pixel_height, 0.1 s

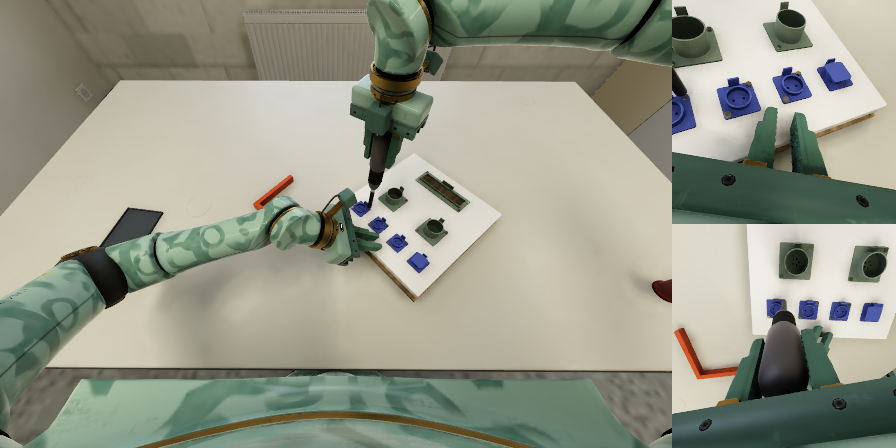R 81 314 344, 0 100 0, 82 0 -57, 34. L 82 470 247, 80 58 13, 16 0 -99, 15. Base. Head 0 58. Camera 517, 0 85 53, 100 0 0

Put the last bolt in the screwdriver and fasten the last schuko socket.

R379155203501500500466 L372242044500500501500 B500500500
